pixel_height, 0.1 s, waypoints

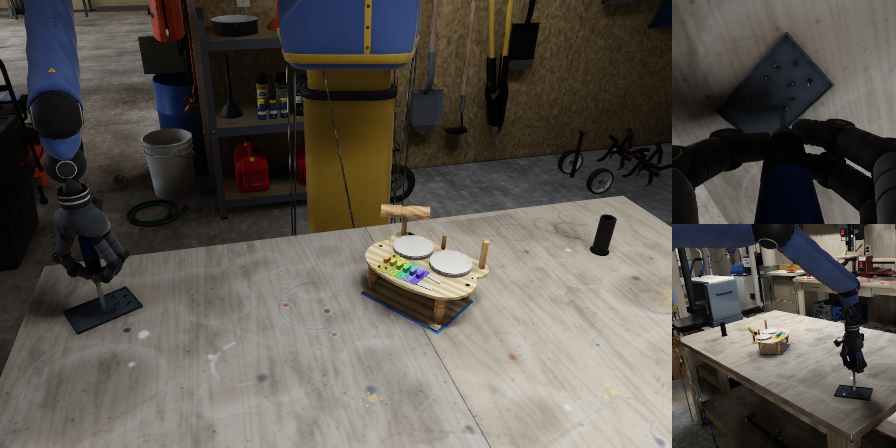R -522 690 970, 2 100 -4, 99 -3 -14, 12, tips 0 -20 158, 15 15 159, -15 14 159. Base. Camera 793, 0 50 87, 100 0 0

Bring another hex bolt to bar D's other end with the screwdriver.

R095278101500502500489t500516491i500485491m500489494 B500500500
